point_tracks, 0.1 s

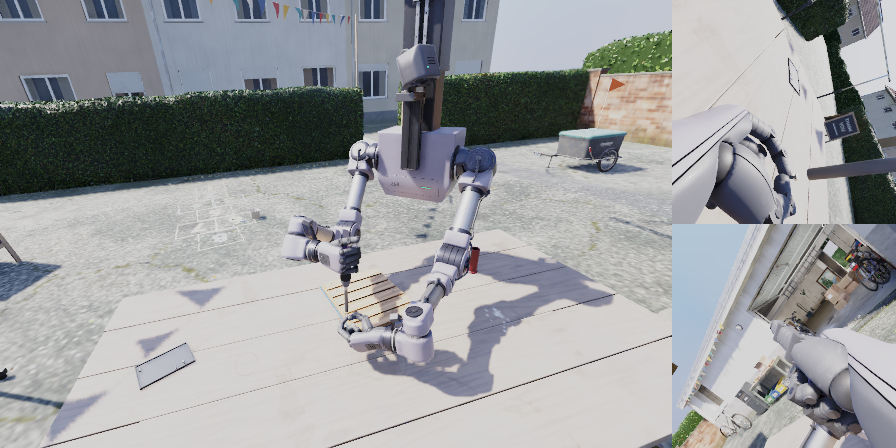R 87 63 815, 98 -15 11, 15 34 -93, 0, tips 65 96 80, 21 35 64, 5 32 59, -11 29 54, -27 37 67. L 30 276 904, -47 -41 78, 80 -58 18, 0, tips 15 -41 108, 21 -52 109, 5 -44 67, -12 -42 59, -28 -39 54. Base. Camera 734, -5 -91 -41
0: (323.2, 253.9, 0.802)
1: (366.6, 245.0, 0.825)
2: (368.5, 248.1, 0.806)
3: (0.065, 0.096, 0.080)
4: (0.021, 0.035, 0.064)
5: (0.005, 0.032, 0.059)
6: (-0.011, 0.029, 0.054)
7: (-0.027, 0.037, 0.067)
10: (367.6, 345.2, 0.810)
11: (347.9, 314.0, 0.906)
12: (342.5, 318.2, 0.902)
13: (0.015, -0.041, 0.108)
14: (0.021, -0.052, 0.109)
15: (0.005, -0.044, 0.067)
16: (-0.012, -0.042, 0.059)
17: (-0.028, -0.039, 0.054)
base: (0.000, 0.000, 0.000)

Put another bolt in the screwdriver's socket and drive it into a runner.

0: (323.2, 253.6, 0.802)
1: (366.6, 244.9, 0.824)
2: (368.4, 247.9, 0.806)
3: (0.064, 0.096, 0.080)
4: (0.021, 0.037, 0.061)
5: (0.005, 0.036, 0.056)
6: (-0.011, 0.030, 0.052)
7: (-0.027, 0.038, 0.065)
10: (368.1, 344.6, 0.811)
11: (347.5, 312.6, 0.903)
12: (342.2, 316.9, 0.899)
13: (0.016, -0.044, 0.106)
14: (0.021, -0.049, 0.107)
15: (0.005, -0.044, 0.066)
17: (-0.028, -0.040, 0.053)
